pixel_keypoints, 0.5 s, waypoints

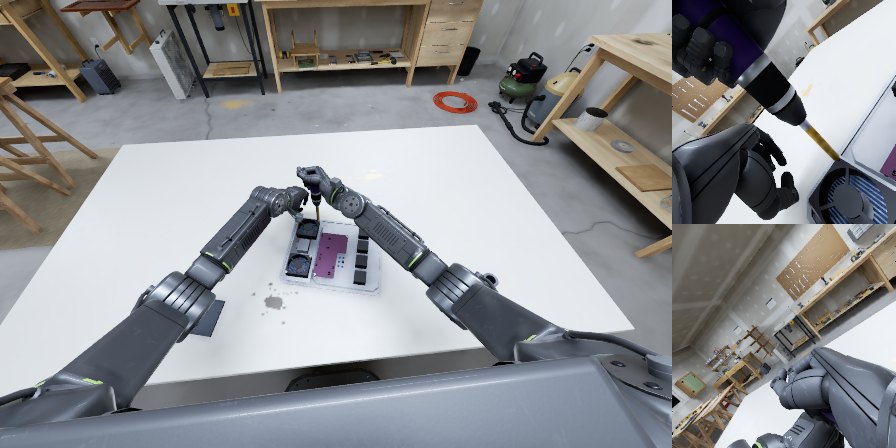R -116 -130 667, -99 -1 12, 8 -81 58, 0, tips 29 55 85, 17 34 55, 5 31 58, -8 25 56, -18 24 54. L -110 -54 798, 7 45 89, -40 83 -38, 3, tips 15 -28 90, 15 -51 92, 5 -37 62, -8 -34 55, -18 -33 50. Base. Head -6 54. Camera 1453, 0 -59 -81

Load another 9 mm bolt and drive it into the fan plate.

R500430507457435507458428507t499501500i500506493m499507487r499510487l499511485 L458443500466476502467472497t500499500i500501500m500500500r500500500l500500500 B500500500 E500500
